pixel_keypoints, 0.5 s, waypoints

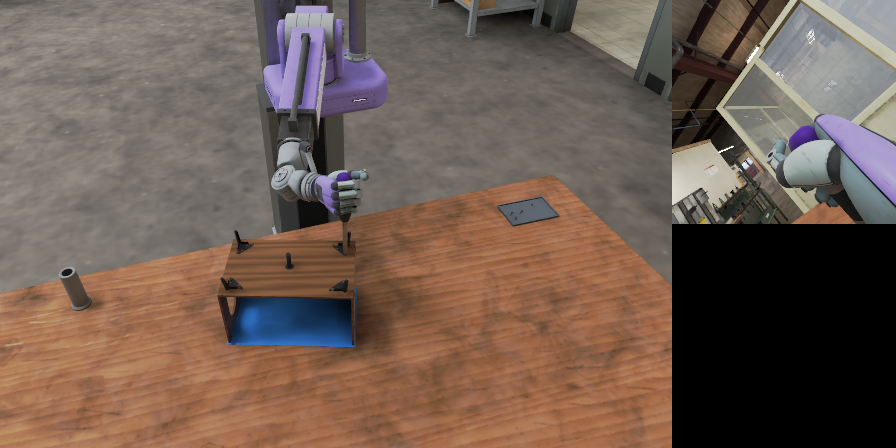R 76 -82 1142, 99 -8 -15, -12 36 -93, 0, tips 36 65 102, 19 31 74, 6 29 74, -8 26 69, -20 27 69. Base. Camera 1031, -3 -77 -64

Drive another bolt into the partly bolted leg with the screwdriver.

R479449503535438502535442502t499504498i501498493m499500499r500503483l503500485
